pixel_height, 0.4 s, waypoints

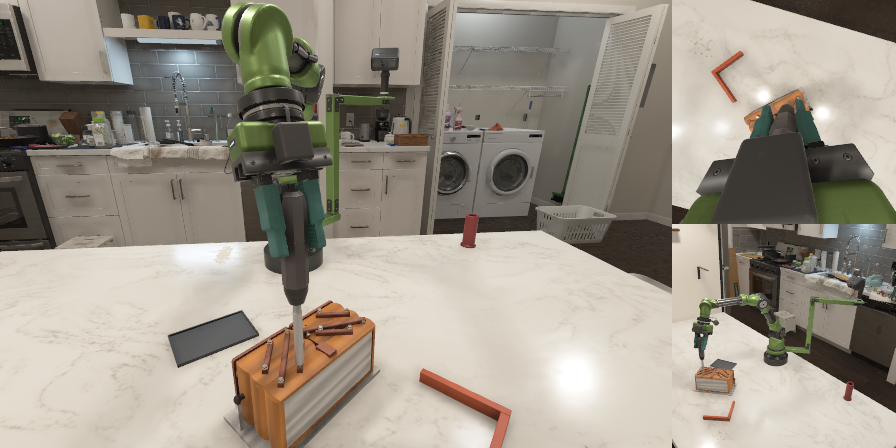R -41 132 323, 19 94 -30, -85 0 -53, 33. Camera 417, 0 33 94, 100 0 0

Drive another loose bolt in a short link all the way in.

R297240285501501501490
